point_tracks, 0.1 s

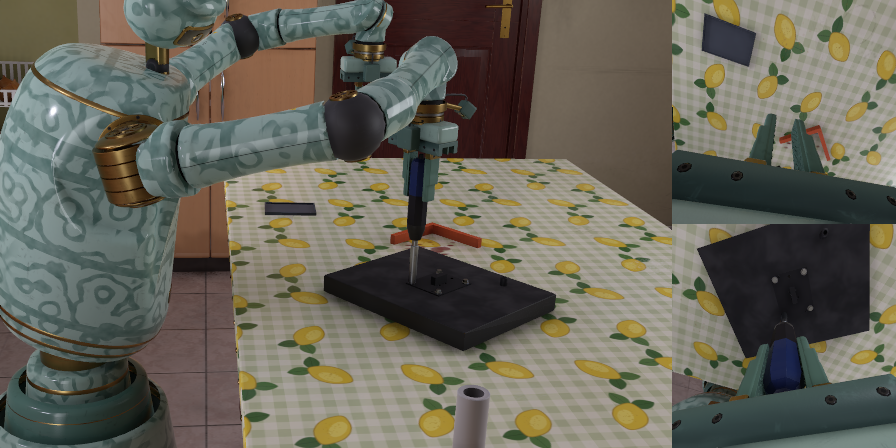R 138 -55 1536, -4 95 31, 68 25 -69, 31. L 64 -233 1973, -4 95 31, 98 -2 18, 20. Base. Camera 617, 4 -95 -31
0: (423.0, 118.9, 1.498)
1: (406.6, 186.6, 1.553)
2: (429.5, 193.7, 1.518)
10: (367.8, 57.1, 1.936)
11: (374.2, 113.7, 1.977)
12: (355.9, 113.7, 1.969)
base: (0.000, 0.000, 0.000)

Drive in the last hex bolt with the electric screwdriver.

0: (422.4, 121.0, 1.499)
1: (408.3, 189.3, 1.551)
2: (426.7, 195.1, 1.522)
10: (368.0, 57.2, 1.936)
11: (374.4, 113.9, 1.977)
12: (356.1, 113.8, 1.969)
